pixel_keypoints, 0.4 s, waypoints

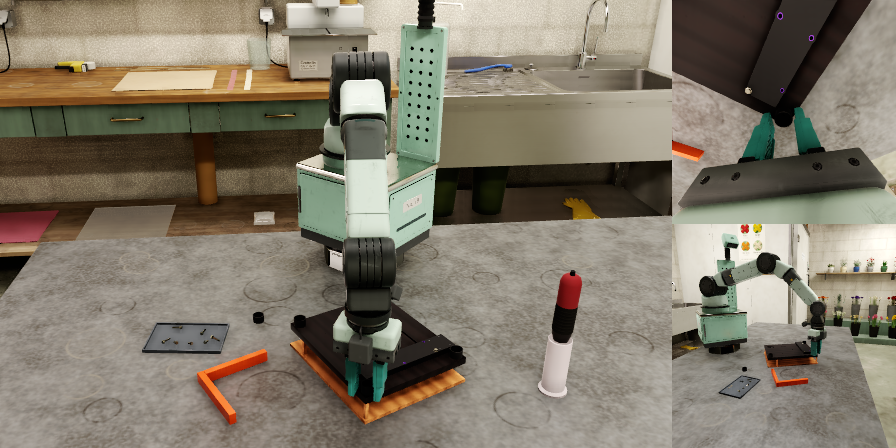R 48 258 1024, 0 91 41, 95 13 -30, 30. Camera 712, 0 -92 -40

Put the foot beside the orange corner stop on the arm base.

R530641498513732499546743497
